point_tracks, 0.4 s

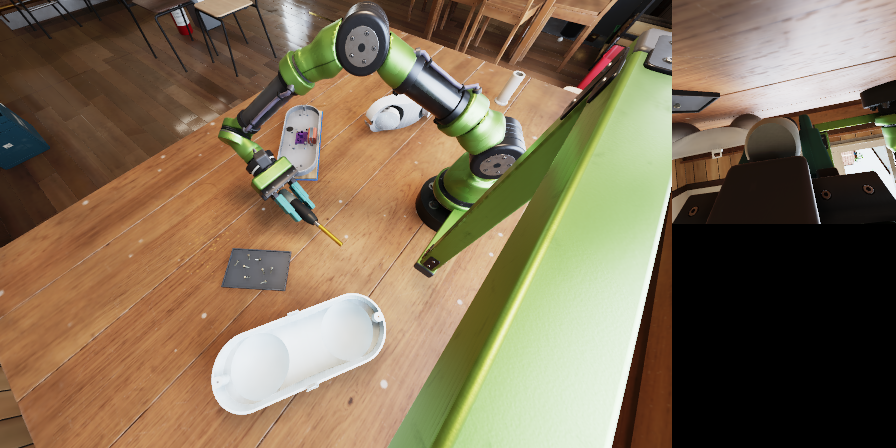R -80 -31 535, 63 74 22, 67 -67 33, 34. Camera 527, 0 -47 -88
0: (266.6, 169.8, 0.508)
1: (293.4, 217.3, 0.526)
2: (309.7, 202.6, 0.544)

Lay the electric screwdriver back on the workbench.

0: (270.4, 187.6, 0.541)
1: (301.3, 226.9, 0.555)
2: (307.4, 221.1, 0.562)
